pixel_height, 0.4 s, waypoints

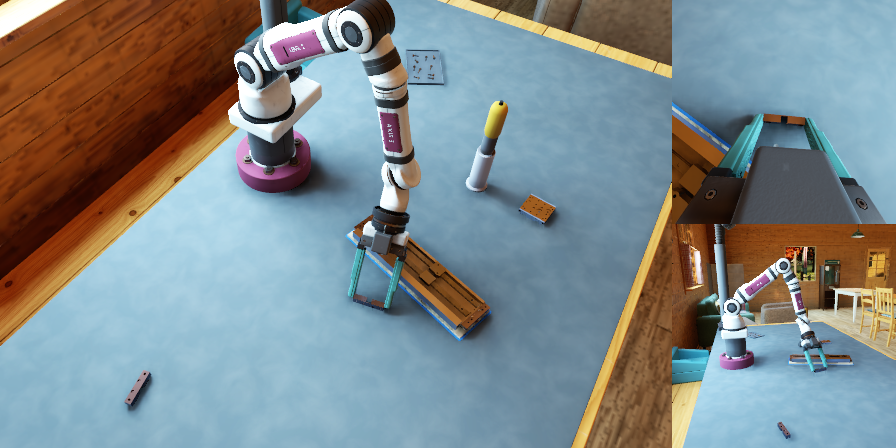R 67 930 535, -21 77 -60, -94 0 34, 61. Camera 946, 0 80 61, 100 0 0

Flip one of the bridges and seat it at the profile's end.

R370294020500500500490
